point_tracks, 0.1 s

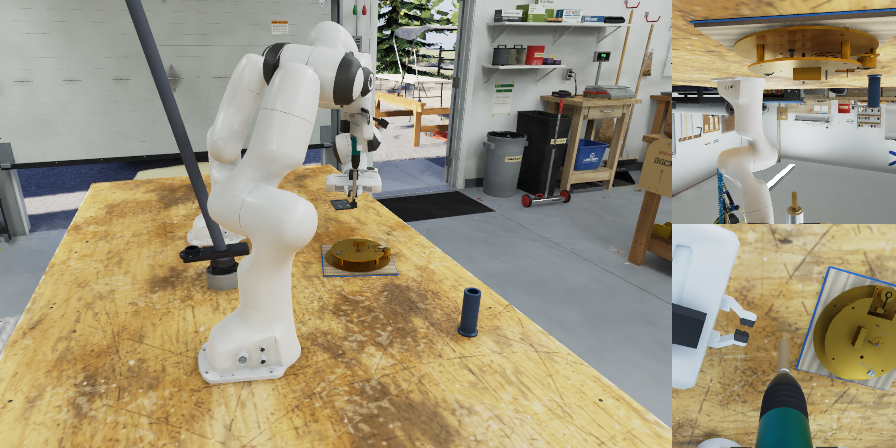R 68 -258 1532, 0 93 37, 31 35 -88, 30. L 59 -106 1652, -9 60 -79, 100 4 -8, 14. Camera 654, 0 -93 -37
0: (356.4, 106.8, 1.487)
1: (353.0, 142.7, 1.554)
2: (358.3, 145.8, 1.510)
10: (353.6, 175.2, 1.747)
11: (356.5, 193.1, 1.650)
12: (346.9, 192.8, 1.653)

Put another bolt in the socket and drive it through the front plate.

0: (358.8, 108.1, 1.460)
1: (357.0, 145.4, 1.514)
2: (359.3, 146.8, 1.496)
10: (357.7, 170.8, 1.773)
11: (354.1, 191.8, 1.689)
12: (346.3, 191.1, 1.697)
